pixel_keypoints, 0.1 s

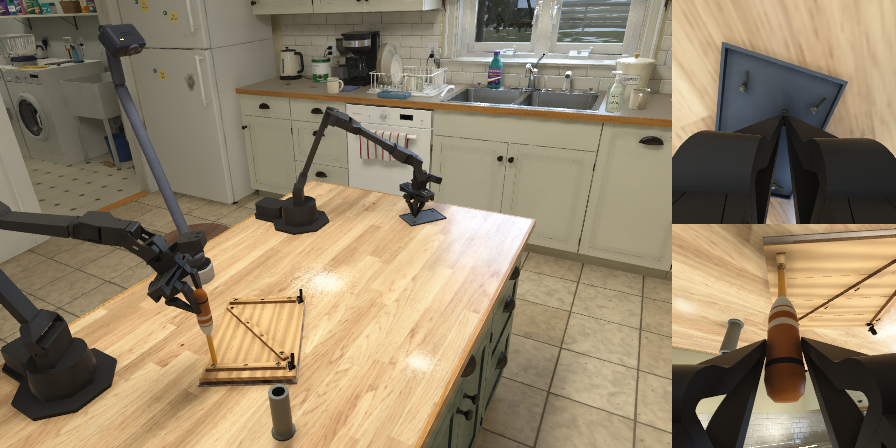R -287 169 1013, 57 74 35, 0 -43 90, 31. L 296 -36 1799, 4 90 44, -55 -34 76, 2. Camera 784, -5 -90 -44

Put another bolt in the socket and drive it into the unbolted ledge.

R324558500361628503367609497 L579440500577484498579485502
